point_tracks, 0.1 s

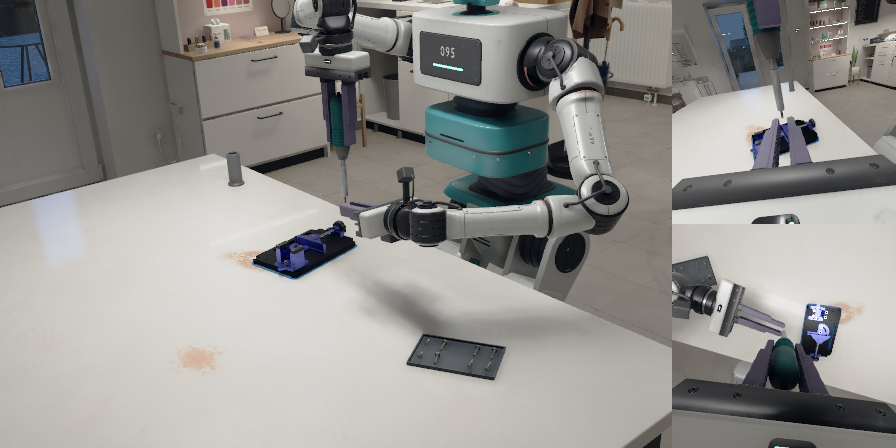R 10 -171 1443, 6 92 39, -73 -22 65, 35. L 29 -31 1489, -50 -13 85, 85 -25 46, 14. Base. Camera 703, -6 -92 -38
0: (336.5, 74.9, 1.397)
1: (350.8, 138.0, 1.426)
2: (330.1, 133.9, 1.461)
10: (382.4, 214.9, 1.387)
11: (356.2, 205.8, 1.497)
12: (342.2, 209.8, 1.481)
base: (0.000, 0.000, 0.000)

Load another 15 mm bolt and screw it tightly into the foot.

0: (323.4, 80.6, 1.414)
1: (335.9, 142.5, 1.446)
2: (319.4, 139.0, 1.475)
10: (389.0, 218.2, 1.371)
11: (361.8, 209.3, 1.482)
12: (347.8, 213.7, 1.466)
